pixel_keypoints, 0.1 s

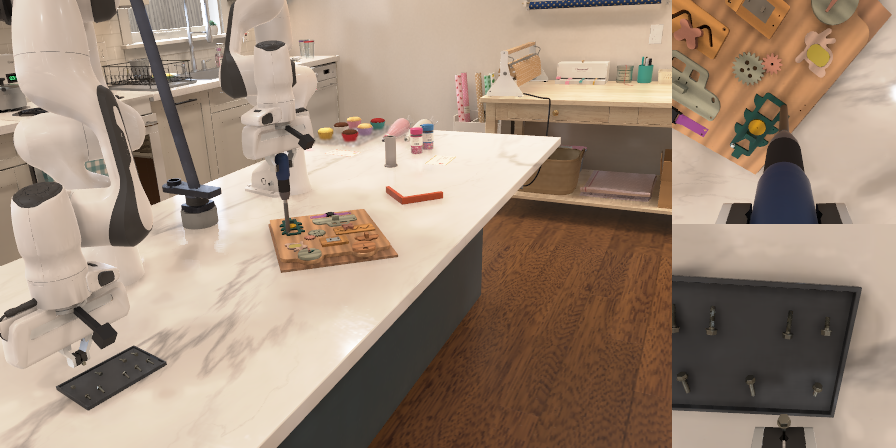R -421 216 974, 6 93 35, -57 32 -76, 2. L -132 -144 1451, 6 94 34, -67 29 -68, 35. Camera 567, -6 -94 -35

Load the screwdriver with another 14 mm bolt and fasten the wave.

R227596500248691498238698502 L441339502439415504452409499
